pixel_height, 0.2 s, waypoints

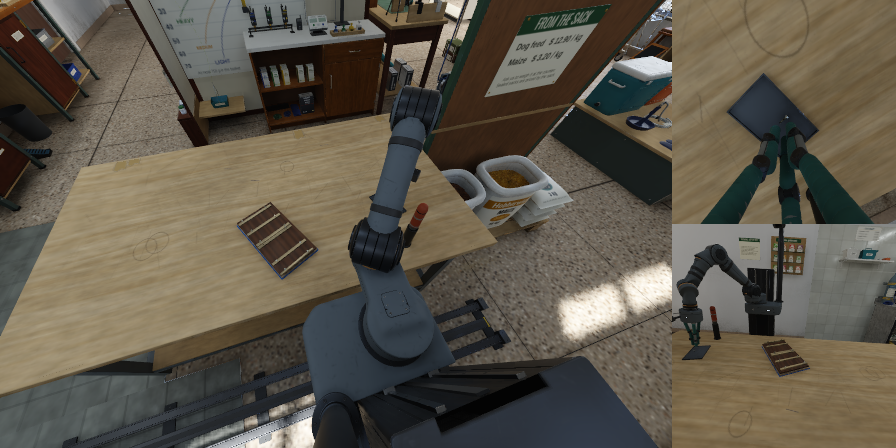R 241 721 621, 7 100 4, 88 -8 47, 12. Base. Camera 776, 0 83 56, 100 0 0

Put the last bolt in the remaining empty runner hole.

R392197048500498500500
